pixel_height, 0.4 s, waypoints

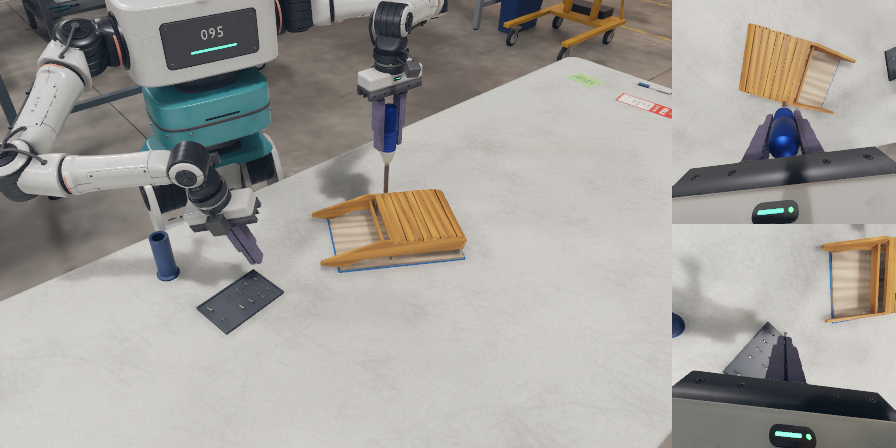R -165 732 794, 31 94 15, 95 -29 -13, 2. L 110 604 1023, 2 100 -1, -85 2 -53, 37. Base. Camera 809, 0 63 77, 100 0 0

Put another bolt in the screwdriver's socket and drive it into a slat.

R271234100533552494498 L387141203500500500490 B500500500
